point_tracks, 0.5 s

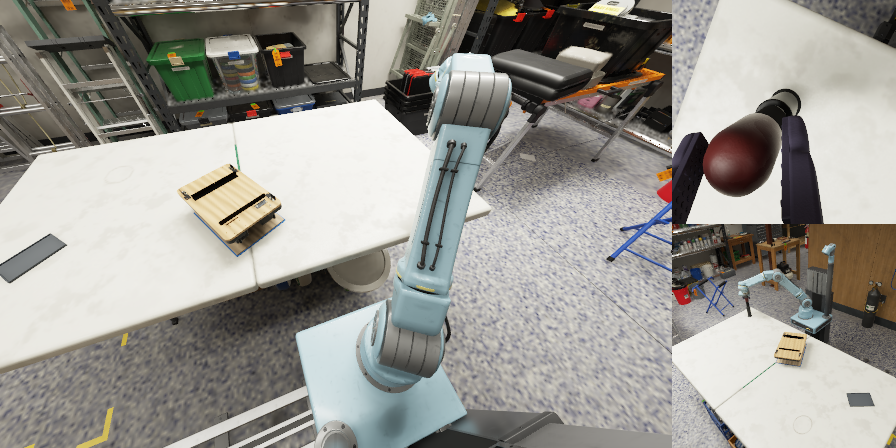R 378 -235 692, 40 75 52, -56 65 -51, 46. Base. Camera 608, 0 -62 -78
0: (452.4, 107.1, 0.630)
1: (460.4, 141.8, 0.709)
2: (454.3, 152.1, 0.675)
base: (0.000, 0.000, 0.000)

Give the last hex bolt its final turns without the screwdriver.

0: (460.7, 85.8, 0.587)
1: (468.3, 125.2, 0.666)
2: (462.2, 135.3, 0.633)
